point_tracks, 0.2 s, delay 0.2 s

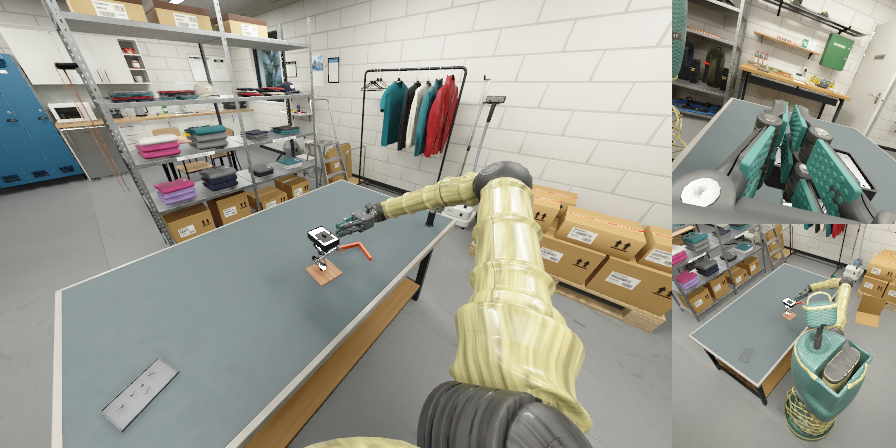R 20 20 850, -77 32 -56, -64 -41 65, 6. Base. Head -37 32. Camera 718, 0 -84 -54
0: (362.3, 218.4, 0.917)
1: (342.5, 229.7, 0.842)
2: (338.0, 226.8, 0.859)
base: (0.000, 0.000, 0.000)
head: (-0.639, 0.566)

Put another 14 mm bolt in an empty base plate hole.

0: (362.5, 218.5, 0.918)
1: (342.2, 229.4, 0.845)
2: (338.7, 227.2, 0.858)
